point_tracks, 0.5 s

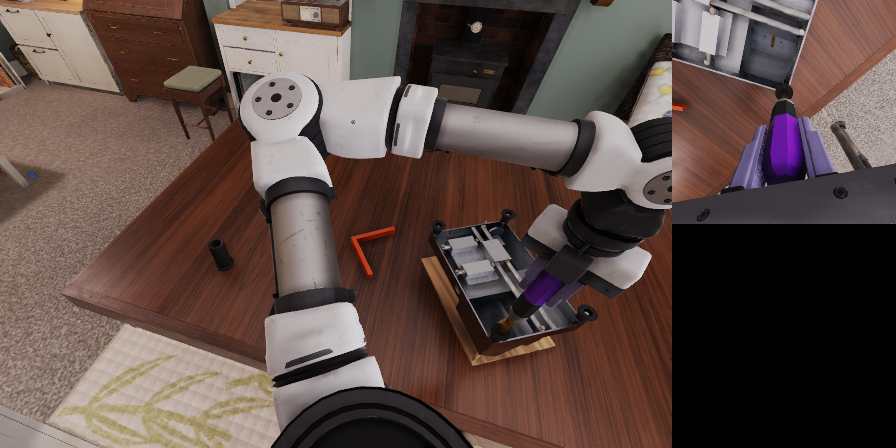R 296 94 450, 0 67 75, 67 55 -49, 29. Base. Head 17 48. Camera 696, 0 -67 -74
0: (591.0, 235.2, 0.360)
1: (523.9, 277.3, 0.462)
2: (557.6, 299.5, 0.438)
base: (0.000, 0.000, 0.000)
head: (0.290, 0.839)

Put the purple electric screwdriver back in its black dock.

0: (597.7, 221.5, 0.346)
1: (531.2, 270.7, 0.445)
2: (557.9, 287.6, 0.426)
head: (0.288, 0.839)
